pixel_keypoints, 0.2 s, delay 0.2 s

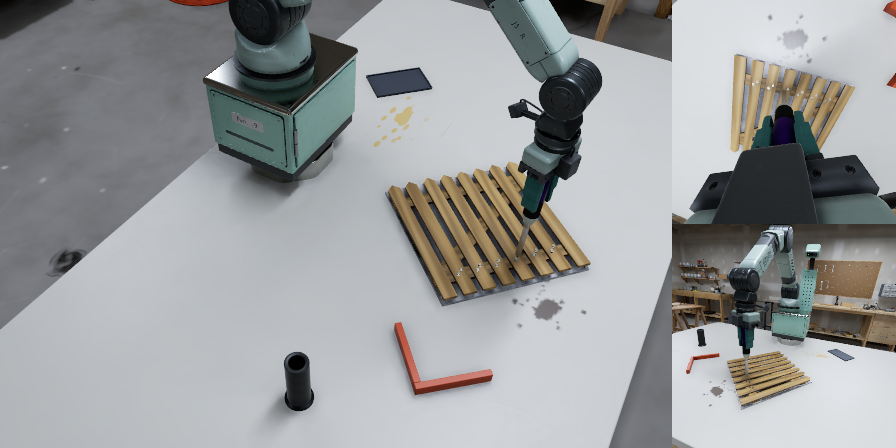R 348 -46 1126, 0 69 72, -75 48 -46, 29. Camera 958, 0 -69 -72

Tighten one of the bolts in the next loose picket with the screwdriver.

R715382503702459497695466509
